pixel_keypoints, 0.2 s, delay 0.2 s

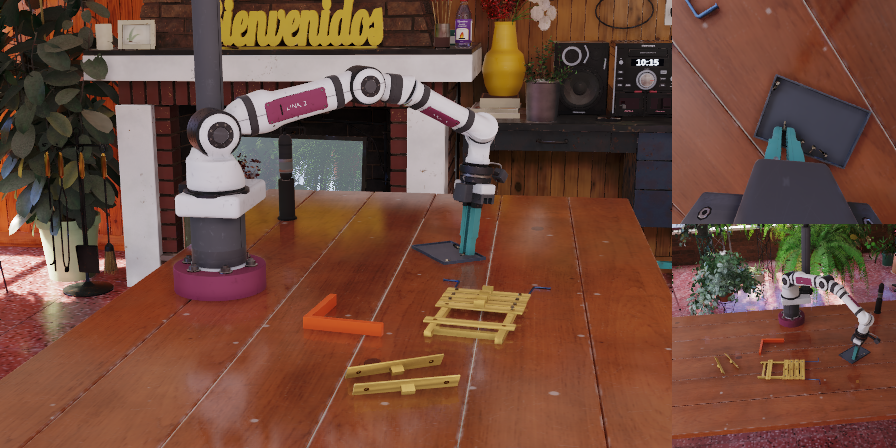R 270 50 1951, -10 98 15, -60 -17 78, 6. Camera 514, -1 -97 -23

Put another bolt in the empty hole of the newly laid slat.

R636440494633528494625525492
